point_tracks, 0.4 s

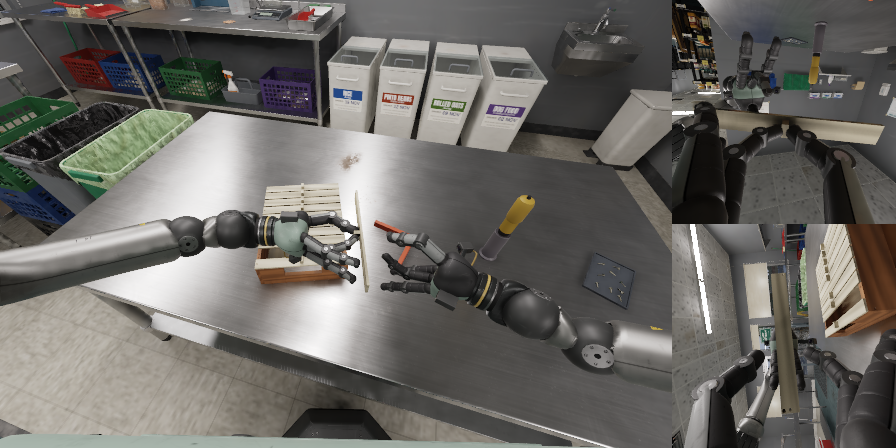R 108 49 499, -85 -39 36, 1 66 75, 44, tips 0 -32 145, 23 103 129, 0 30 147, -23 101 131. L 29 21 521, 100 5 0, 3 -76 65, 2, tips 0 12 144, 23 -84 143, 0 -8 146, -23 -78 145. Base. Camera 636, -1 -66 -75
0: (456.0, 278.4, 0.456)
1: (394.7, 238.1, 0.474)
2: (389.3, 258.3, 0.523)
3: (0.000, -0.032, 0.145)
4: (0.023, 0.103, 0.129)
5: (0.000, 0.030, 0.147)
6: (-0.023, 0.101, 0.131)
10: (288.7, 231.0, 0.520)
11: (349.4, 229.4, 0.528)
12: (349.5, 238.3, 0.513)
13: (0.000, 0.012, 0.144)
14: (0.023, -0.084, 0.143)
15: (0.000, -0.008, 0.146)
16: (-0.023, -0.078, 0.145)
base: (0.000, 0.000, 0.000)

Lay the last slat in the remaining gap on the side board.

0: (452.3, 277.0, 0.457)
1: (391.1, 237.0, 0.476)
2: (386.3, 257.5, 0.524)
3: (0.000, -0.033, 0.145)
4: (0.023, 0.102, 0.130)
6: (-0.023, 0.103, 0.129)
10: (286.0, 230.8, 0.523)
11: (346.4, 229.3, 0.529)
12: (346.4, 237.2, 0.516)
13: (0.000, 0.000, 0.139)
14: (0.023, -0.088, 0.140)
15: (0.000, 0.010, 0.138)
base: (-0.005, -0.034, -0.093)
